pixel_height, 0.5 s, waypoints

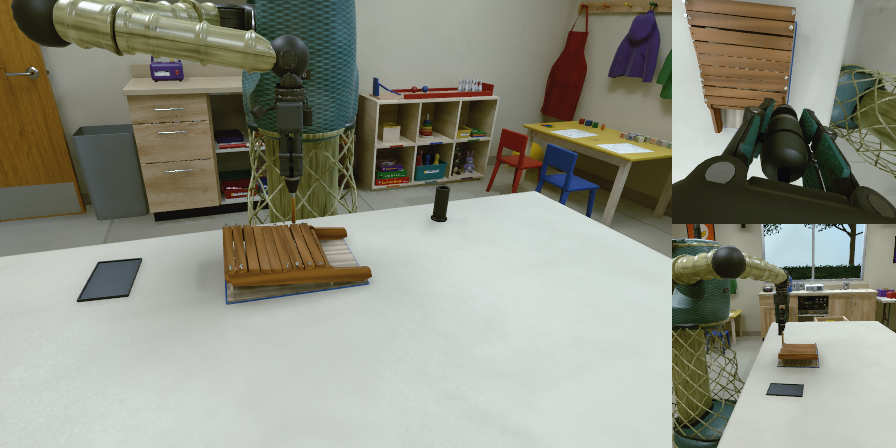R -97 301 904, 0 100 0, -6 0 100, 35. Base. Camera 517, 1 45 89, 100 -2 0

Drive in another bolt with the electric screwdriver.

R291164217500383500490 B500500500
